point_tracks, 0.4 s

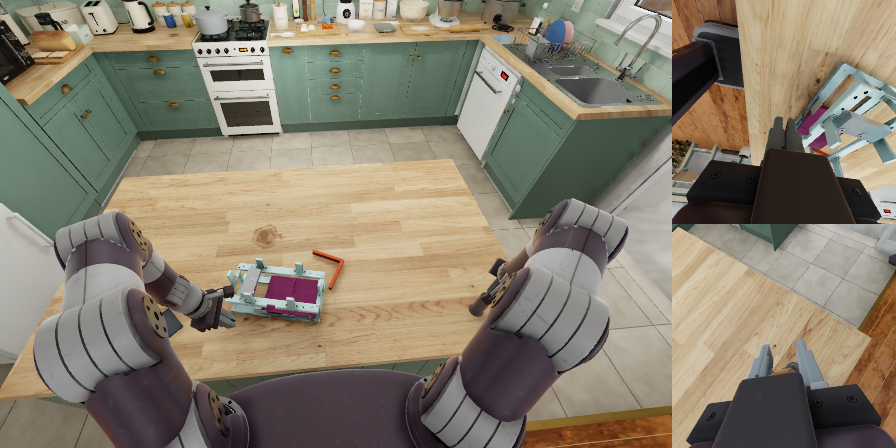R 512 149 868, 41 12 90, 76 49 -41, 35. L -304 282 826, 33 58 74, -9 -76 64, 6. Base. Camera 967, 0 -65 -76
0: (510.8, 274.0, 0.759)
1: (495.9, 267.5, 0.879)
2: (514.4, 277.9, 0.856)
10: (200.8, 305.7, 0.737)
11: (229.8, 316.8, 0.835)
12: (228.4, 325.6, 0.818)
base: (0.000, 0.000, 0.000)

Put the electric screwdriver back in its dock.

0: (509.2, 275.6, 0.764)
1: (496.2, 269.9, 0.882)
2: (511.3, 278.4, 0.863)
10: (200.6, 305.8, 0.737)
11: (229.7, 316.5, 0.835)
12: (228.3, 326.0, 0.818)
